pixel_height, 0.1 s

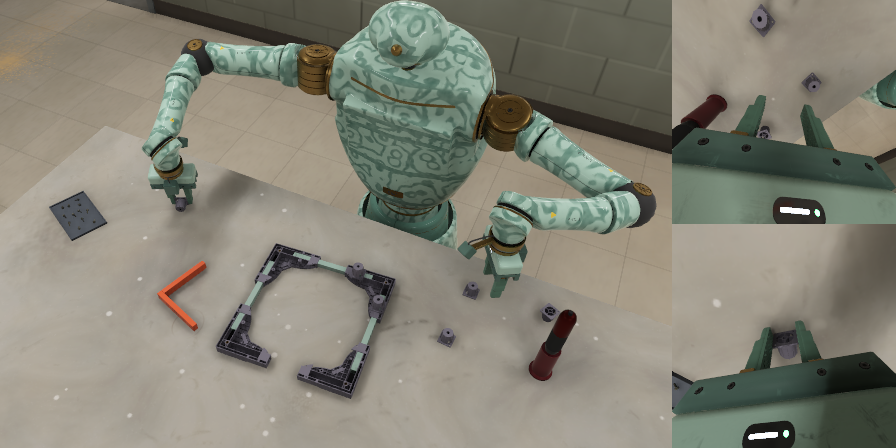R -410 1115 1089, 0 99 15, 100 0 2, 32. L 329 1009 742, 0 100 0, -7 0 100, 50. Base. Camera 1134, 0 74 67, 100 0 0

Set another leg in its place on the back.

R181197023500500500490 L490280126500500500500
